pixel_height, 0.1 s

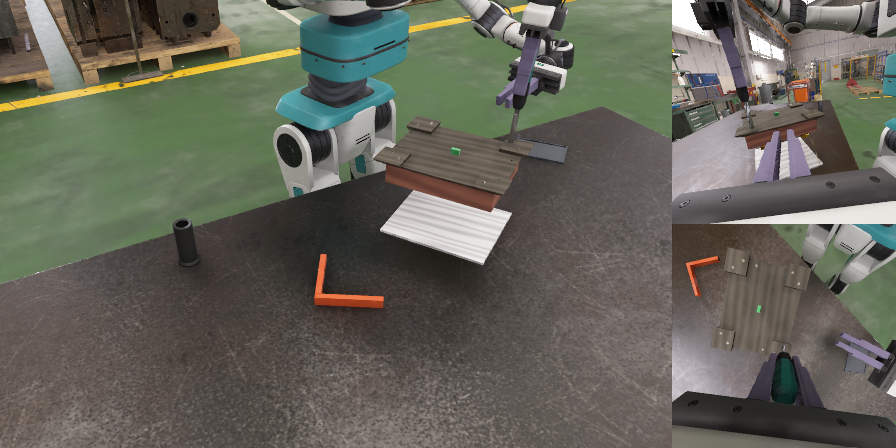R 372 478 1120, -6 100 2, 42 0 91, 27. L 392 582 1276, -69 14 -71, -72 0 69, 13. Base. Camera 802, 0 59 81, 100 0 0

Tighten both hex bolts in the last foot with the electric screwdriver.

R520084324501500501473 L504099220500500500500 B500500500
